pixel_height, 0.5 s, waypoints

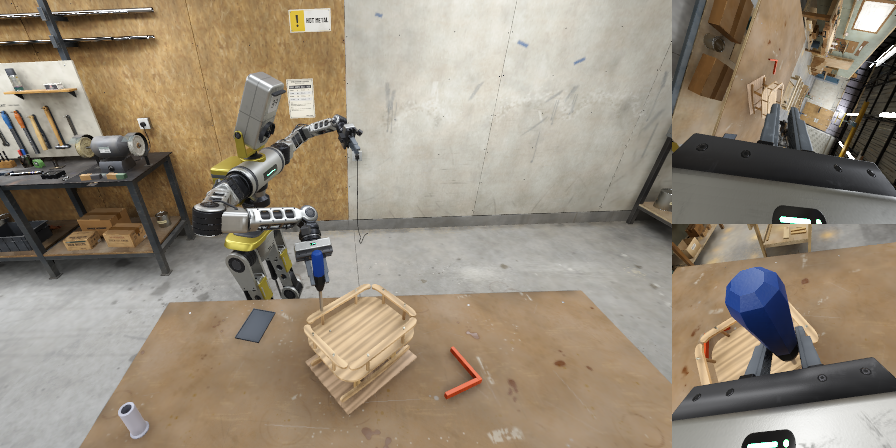R -72 620 727, 21 60 -77, -97 0 -26, 32. L 78 454 1423, 37 42 -83, 17 -91 -39, 13. Base. Camera 944, -2 51 86, 100 4 0

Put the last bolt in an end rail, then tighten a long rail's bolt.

R318282315501500500490 L356149490 B500500500
